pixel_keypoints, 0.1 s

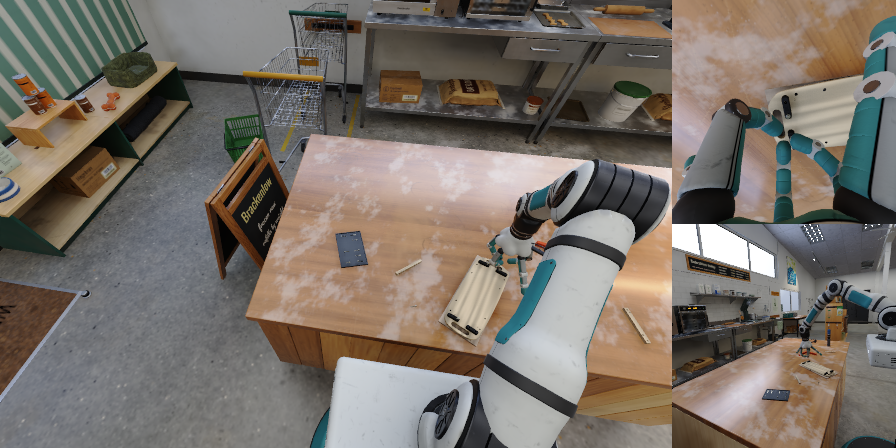R 550 125 963, 9 67 74, -97 -10 21, 15, tips 0 -16 132, 113 -37 129, 9 13 132, -9 12 132, -112 -36 130. Base. Camera 900, 0 -62 -78

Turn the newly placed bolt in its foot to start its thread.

R678522504669554511656553506t500499500i500500500m500501500r500501500l499500499 B500500500
